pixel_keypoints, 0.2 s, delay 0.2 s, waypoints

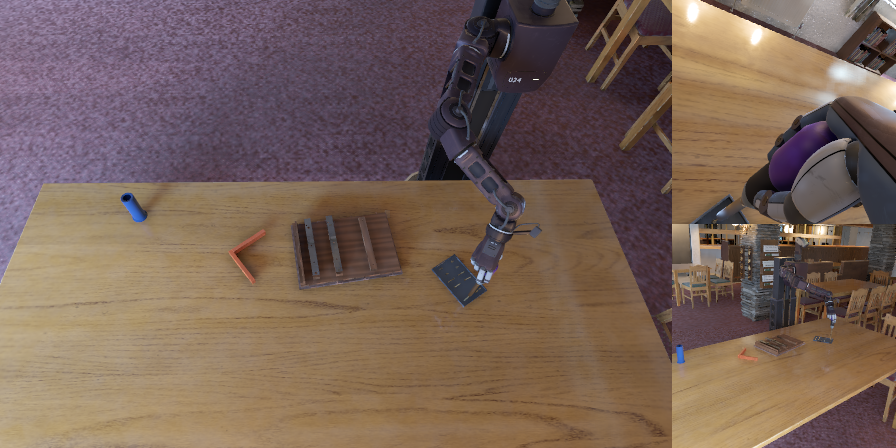R 401 133 1113, 9 59 80, -55 70 -45, 22, tips 14 21 104, 20 55 105, 5 57 104, -8 36 47, -18 35 43. Base. Camera 1180, 2 -52 -85

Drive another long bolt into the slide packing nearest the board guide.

R659536504651567501647578507t501518495i499493498m500492497r500499501l501499501 B500500500
